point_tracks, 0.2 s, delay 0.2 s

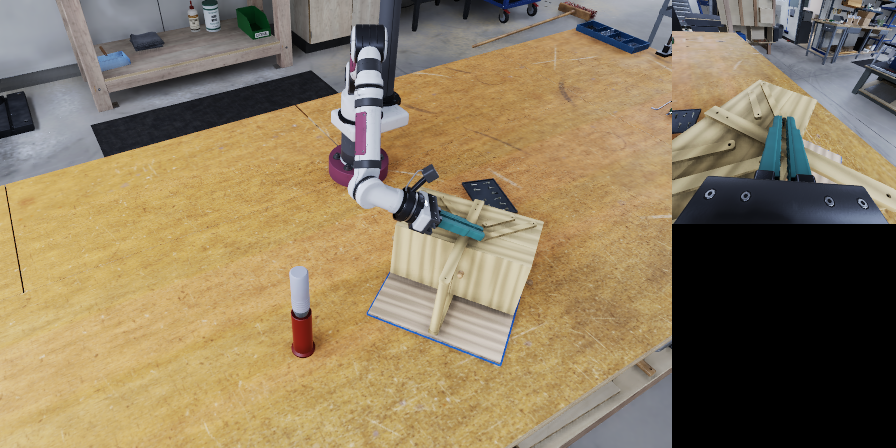R 282 17 1030, 92 34 22, -6 64 -76, 6. Camera 880, 1 -74 -67
0: (422.9, 210.9, 1.004)
1: (474.7, 227.0, 1.040)
2: (476.7, 235.6, 1.020)

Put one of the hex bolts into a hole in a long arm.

0: (422.8, 210.8, 1.005)
1: (474.0, 224.6, 1.046)
2: (477.1, 238.1, 1.015)
